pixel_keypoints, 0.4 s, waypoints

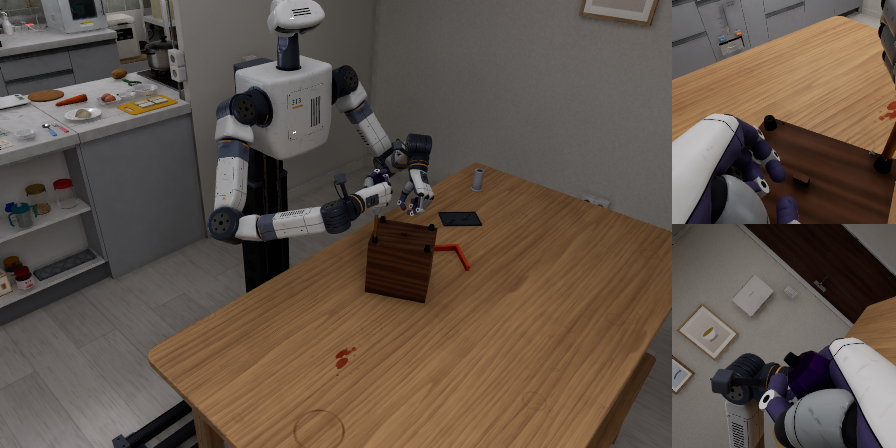R 126 -141 1542, 13 -56 82, 99 -1 -16, 0, tips 35 65 102, 20 37 68, 6 36 68, -9 31 65, -21 30 63. L 211 -32 1623, -45 86 24, -51 -47 73, 5, tips 18 -33 106, 18 -62 108, 7 -43 74, -10 -40 66, -21 -39 59. Base. Camera 1065, 2 -85 -53

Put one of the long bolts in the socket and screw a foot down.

R538458500538427500545427500t498504497i501509488m499510490r499512487l500509483 L587431500564479502571487498t500500500i500500500m500500500r500500499l500500500 B500500500
